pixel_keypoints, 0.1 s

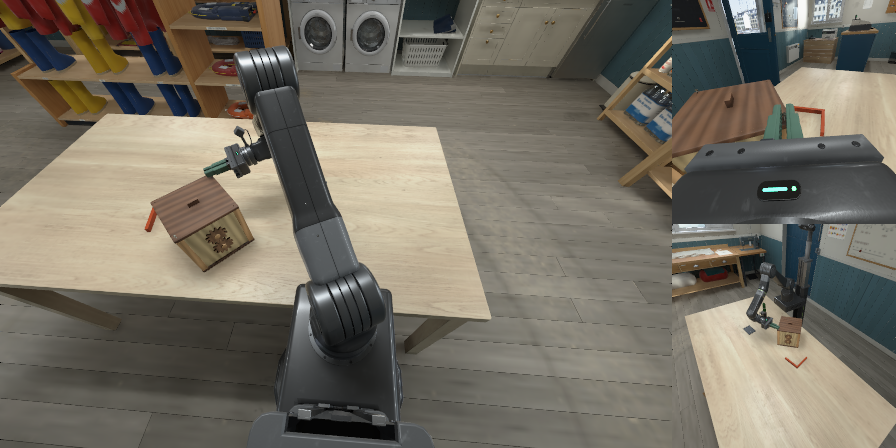R -409 -168 795, -89 43 -15, -44 -74 52, 6. Base. Camera 743, 0 -59 -81

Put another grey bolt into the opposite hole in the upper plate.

R409401502374424505373419499 B500500500
